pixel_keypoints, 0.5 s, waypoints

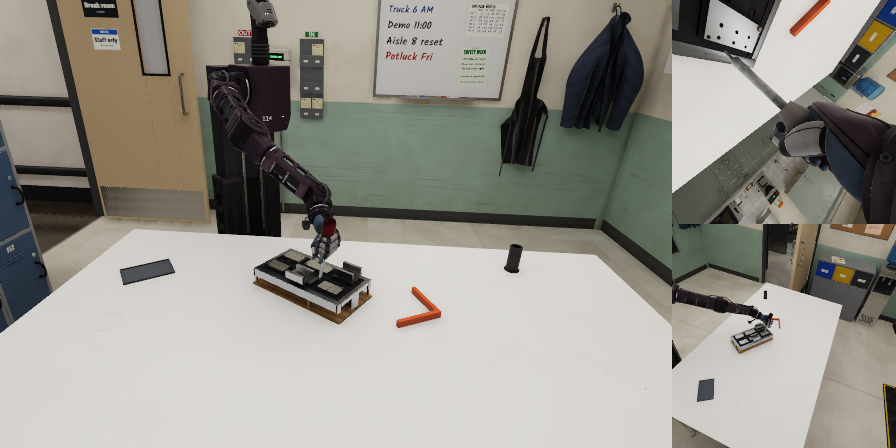R -51 82 987, -46 58 -67, 86 49 -15, 0, tips 30 53 87, 16 29 60, 5 27 60, -7 24 57, -18 24 54. Base. Camera 671, 2 -91 -41

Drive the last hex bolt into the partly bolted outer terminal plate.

R499511508474552509480558509t498502499i501509484m499511490r499512489l499510484
